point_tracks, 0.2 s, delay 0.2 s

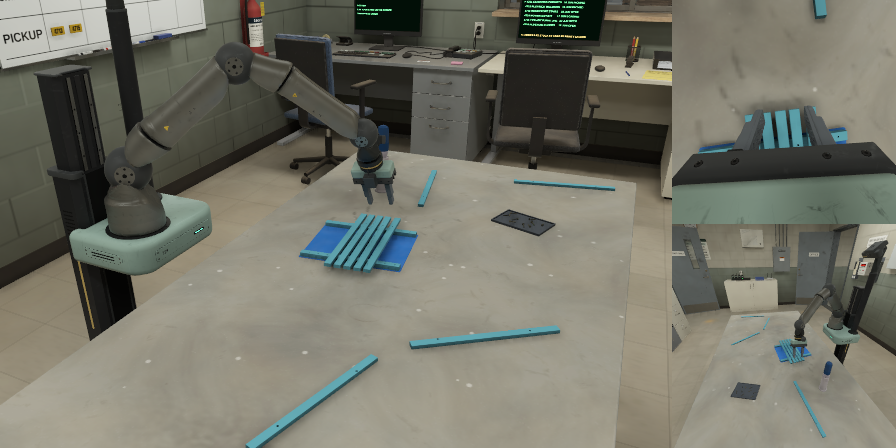R 125 -69 1684, 25 73 64, 93 2 -38, 50. Base. Camera 725, -2 -91 -42
0: (370.6, 164.4, 1.607)
1: (367.7, 198.3, 1.697)
2: (391.6, 198.3, 1.670)
base: (0.000, 0.000, 0.000)

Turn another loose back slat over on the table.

0: (391.3, 166.4, 1.632)
1: (386.8, 190.0, 1.742)
2: (410.6, 191.3, 1.719)
